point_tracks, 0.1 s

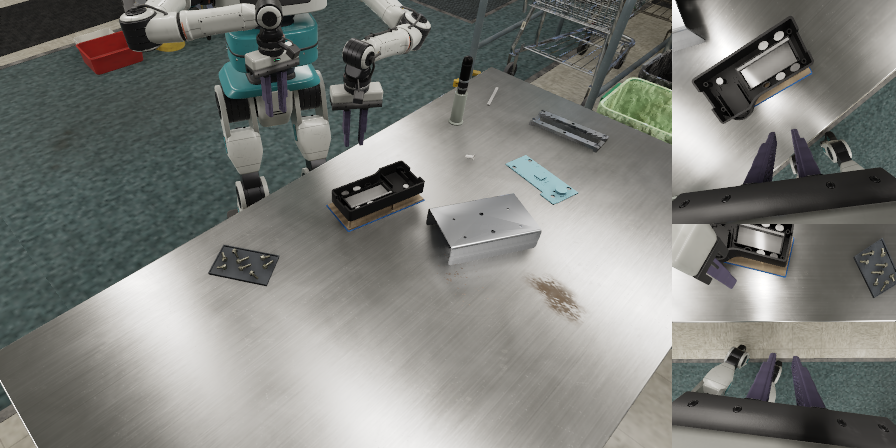R -160 -306 1415, -2 71 70, -82 39 -42, 29. L 48 -229 1451, -2 68 74, -99 10 -12, 28. Base. Camera 1745, 1 -71 -70
0: (272.0, 66.6, 1.330)
1: (282.9, 105.2, 1.425)
2: (267.0, 110.8, 1.404)
10: (354.7, 102.2, 1.362)
11: (344.0, 140.0, 1.448)
12: (361.2, 138.5, 1.453)
base: (0.000, 0.000, 0.000)

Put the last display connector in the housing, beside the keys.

0: (267.5, 66.8, 1.329)
1: (279.2, 105.5, 1.423)
2: (263.0, 110.9, 1.404)
10: (349.9, 103.4, 1.357)
11: (339.7, 141.0, 1.443)
12: (357.1, 139.8, 1.448)
base: (0.000, 0.000, 0.077)
